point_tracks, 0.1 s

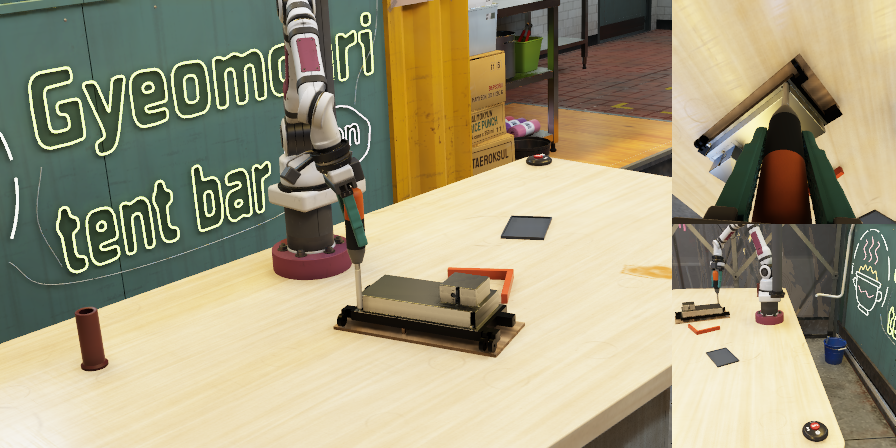R 39 20 1751, 30 89 36, -25 -29 92, 35. Camera 748, -7 -95 -31
0: (336.7, 173.0, 1.708)
1: (361.1, 239.0, 1.725)
2: (352.6, 229.8, 1.776)

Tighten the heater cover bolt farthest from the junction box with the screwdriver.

0: (336.8, 174.6, 1.709)
1: (360.4, 239.6, 1.731)
2: (353.4, 232.1, 1.772)
